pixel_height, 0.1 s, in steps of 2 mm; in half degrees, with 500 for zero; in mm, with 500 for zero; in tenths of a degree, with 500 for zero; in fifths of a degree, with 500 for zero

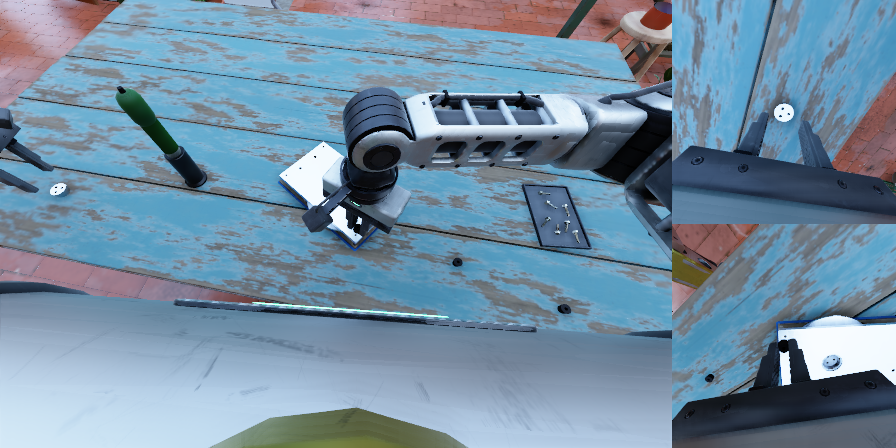R 39 387 186, 0 100 -1, -83 0 56, 14. L -606 407 305, 1 100 0, -7 0 -100, 42. Base. Head 4 64. Camera 1224, 0 90 44, 100 0 0

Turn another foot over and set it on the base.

R358224419500500500487 L039178404500500500500 B500500500
